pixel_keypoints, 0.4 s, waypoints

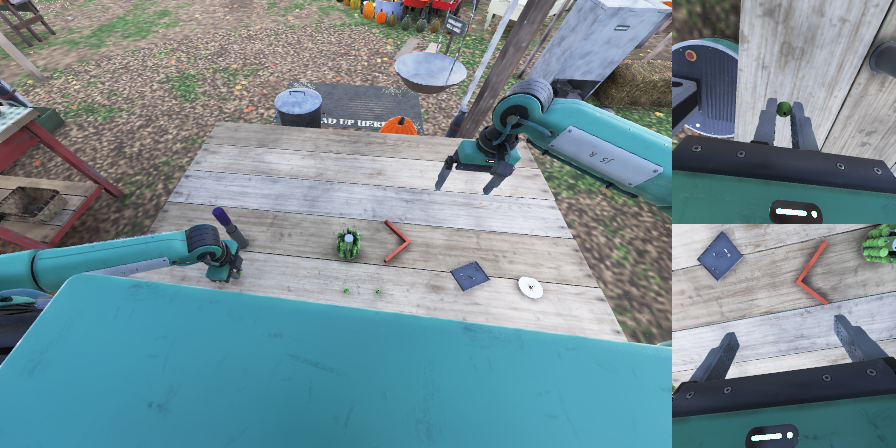R 323 -94 568, -1 53 85, -99 -10 6, 110. L -315 154 712, 0 52 85, 8 -85 52, 17. Base. Camera 791, 0 -53 -85

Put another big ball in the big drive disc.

R653386501651447501599440501 L435527486445547484445557496 B500500500
